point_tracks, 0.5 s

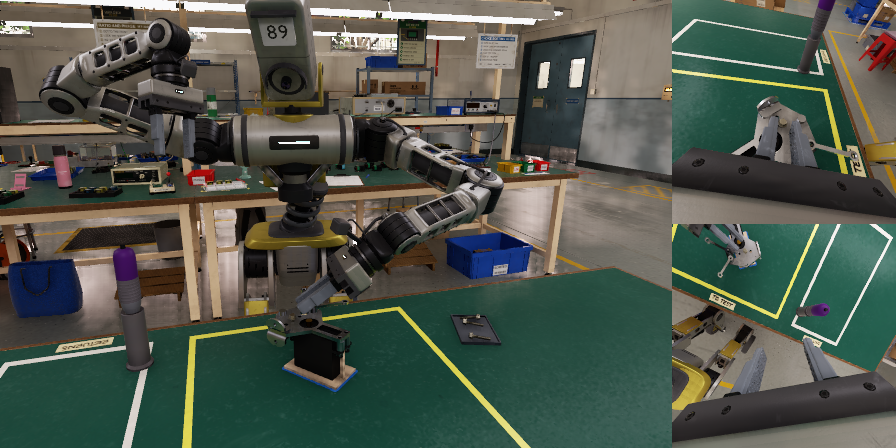R -307 -140 833, 4 100 4, -58 5 -81, 52. L -56 141 781, -80 60 0, -17 -23 96, 18. Base. Camera 1234, -1 -96 -28
0: (170.4, 85.8, 0.828)
1: (189.8, 151.0, 0.862)
2: (156.4, 147.9, 0.803)
10: (357.4, 261.7, 0.781)
11: (302.4, 297.7, 0.799)
12: (304.6, 306.2, 0.763)
base: (0.000, 0.000, 0.000)

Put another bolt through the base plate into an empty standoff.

10: (360.7, 255.4, 0.778)
11: (305.5, 291.6, 0.796)
12: (307.8, 299.9, 0.761)
